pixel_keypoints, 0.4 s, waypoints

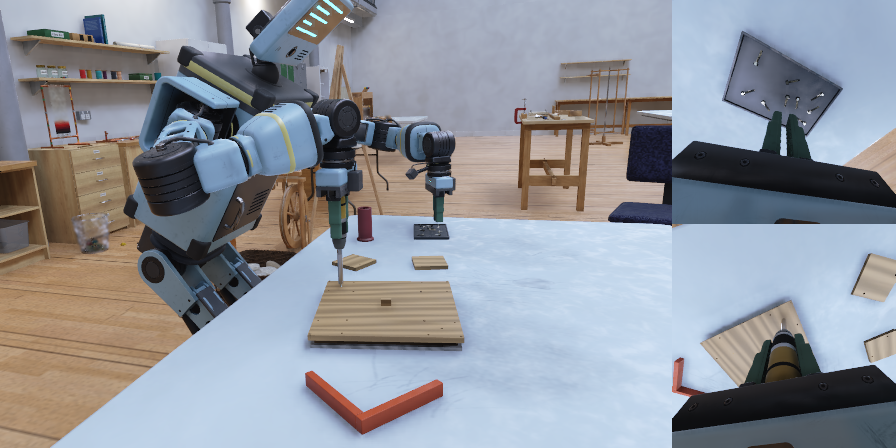R 7 10 965, 4 97 25, 31 -25 92, 30. L 293 -20 1444, 4 97 24, -10 -24 97, 9. Base. Camera 385, -4 -97 -24

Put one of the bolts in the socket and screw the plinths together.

R501417500501512515504508487 L601427500599487503602491497 B500500500
